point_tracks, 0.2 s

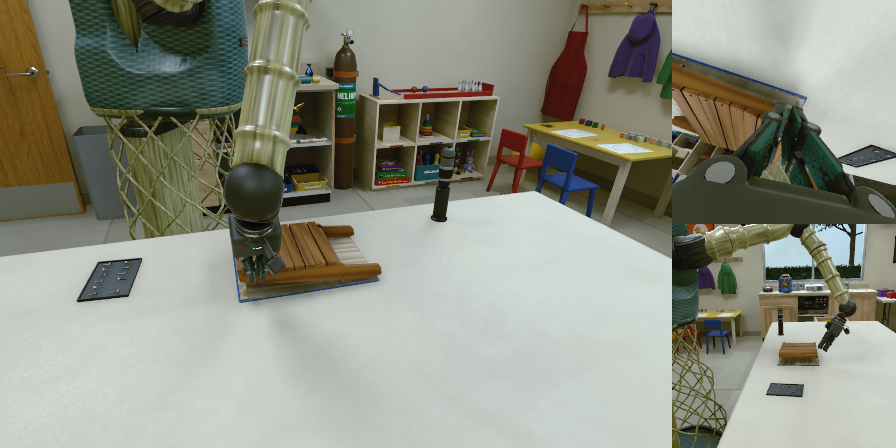R -153 82 776, -15 56 81, -95 13 -27, 6. Base. Camera 517, 2 -89 -45
0: (254.3, 231.8, 0.679)
1: (261.7, 265.1, 0.780)
2: (247.9, 267.2, 0.773)
base: (0.000, 0.000, 0.000)

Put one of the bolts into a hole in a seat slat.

0: (254.0, 230.7, 0.684)
1: (259.8, 264.1, 0.784)
2: (249.3, 265.7, 0.779)
